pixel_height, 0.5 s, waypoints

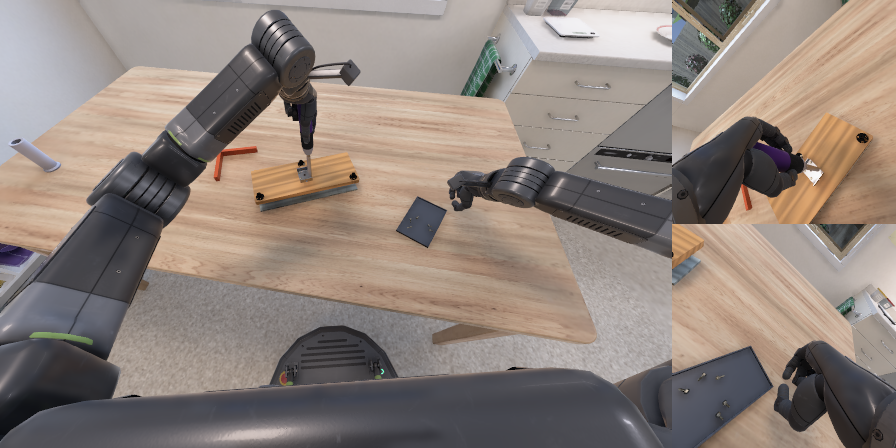R 324 498 382, -1 100 0, 7 0 100, 1, tips 17 36 106, 18 59 108, 7 44 74, -10 40 66, -21 39 60. L -68 351 483, -6 100 -7, -5 -7 -100, 24, tips 15 -26 124, 24 -64 125, 6 -65 125, -10 -40 65, -22 -39 58. Base. Head -3 53. Camera 555, 0 85 53, 100 0 0

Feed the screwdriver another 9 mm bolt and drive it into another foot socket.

R452202057500500500501t500500500i500500500m500500500r500500500l500500500 L306133201500500499483t502477492i498512496m499514494r500500495l501499496 B500500500
